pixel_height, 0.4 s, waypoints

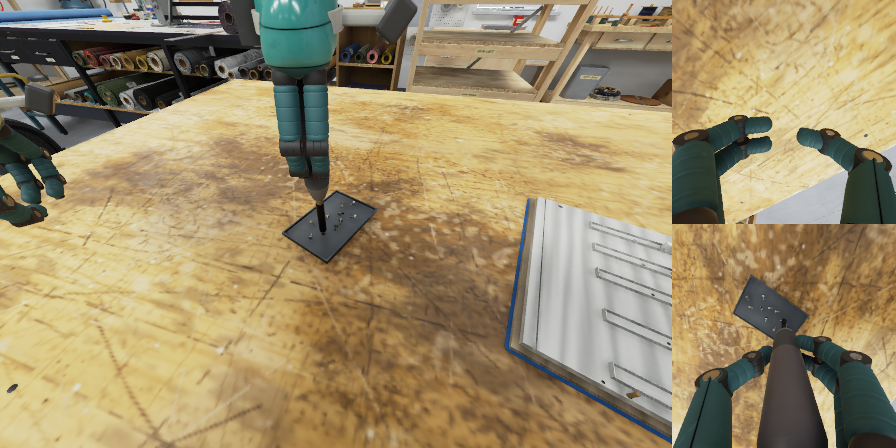R -26 125 235, 2 100 9, -2 9 -100, 21, tips 0 -19 143, 12 20 146, -12 19 146. L -371 188 217, -1 100 -2, 55 -1 -83, 23, tips 0 21 130, 12 -19 130, -12 -19 130. Base. Head 15 45. Camera 277, 0 71 71, 100 0 0

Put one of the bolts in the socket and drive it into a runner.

R312148159500500500485t500523489i500479492m500482493 L045207088500500500499i500500500m500500500 B500500500 E499500
